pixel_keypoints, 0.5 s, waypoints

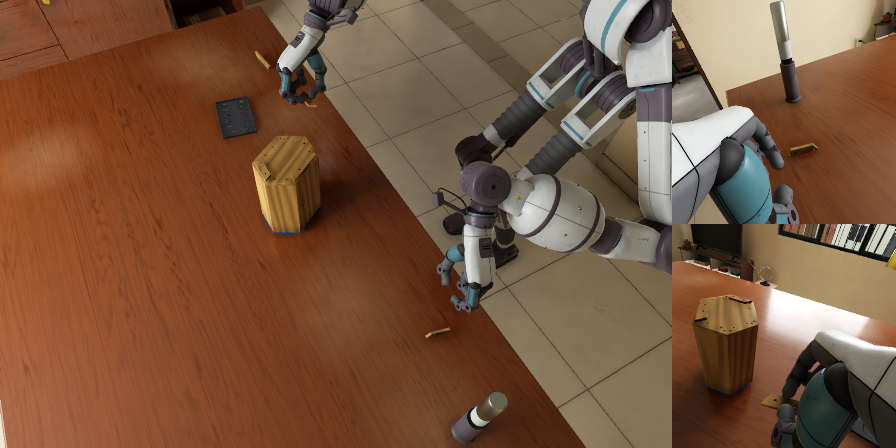R -73 -305 1207, 15 76 63, -88 40 -27, 2, tips 24 42 133, 27 73 135, 9 55 79. L 247 149 1061, -32 63 71, -34 -77 53, 11, tips 24 -36 133, 26 -81 135, 8 -54 93. Base. Camera 1008, 1 -55 -83

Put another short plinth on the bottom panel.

R438259401461325416457331415t500504497i501496498m500499501 L641553500610594498614608502t500500500m500500500
